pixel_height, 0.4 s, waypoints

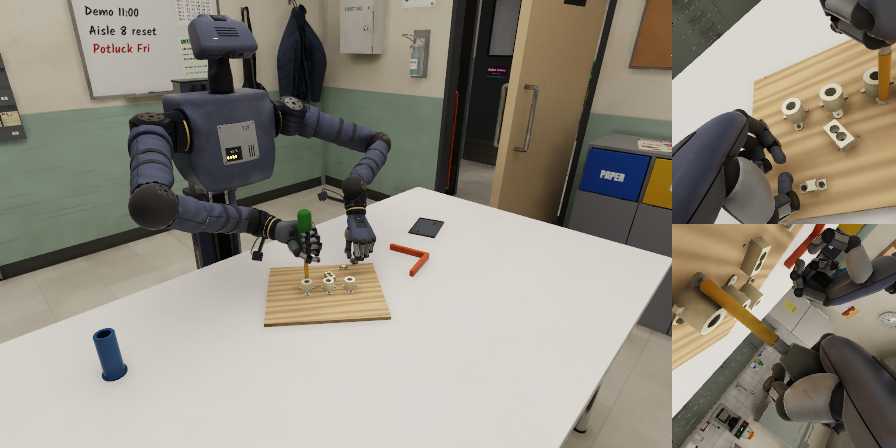R -53 489 902, 49 9 -87, 86 14 50, 0, tips 36 62 103, 19 35 72, 5 33 72, -9 28 69, -21 28 68. L 41 583 1040, -16 99 -6, -33 0 94, 3, tips 18 -34 106, 18 -60 108, 6 -44 74, -9 -40 66, -21 -39 60. Camera 624, 0 41 91, 100 0 0

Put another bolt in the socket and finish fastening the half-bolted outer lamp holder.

R315257131500500500500t498503499i502511483m500510485r498514482l499513478 L350261041500500500499t500500500i500501500m499500499r500500500l500500500
